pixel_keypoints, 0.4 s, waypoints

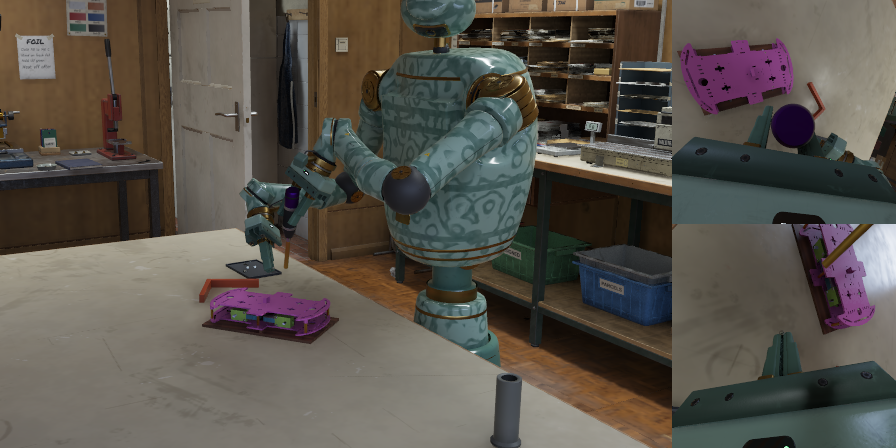R -167 105 2032, 18 86 -47, -39 -38 -84, 2. L -106 -19 1830, -52 83 20, -61 -52 60, 31. Base. Camera 626, 1 -97 -23

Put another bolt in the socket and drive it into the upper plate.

R432509487442568477437566482 L479418500446478498458493502
